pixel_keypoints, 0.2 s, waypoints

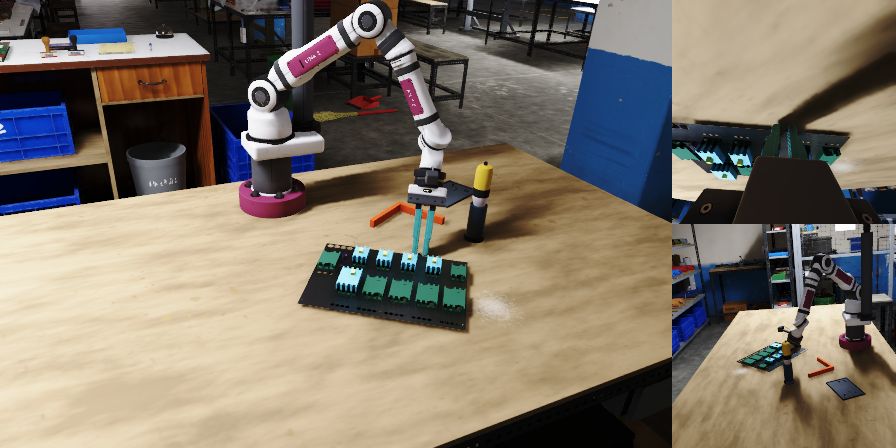R 184 56 1188, -13 99 2, 97 13 -19, 11. Camera 621, 2 -88 -47

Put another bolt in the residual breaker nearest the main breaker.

R590456503576535500590538500
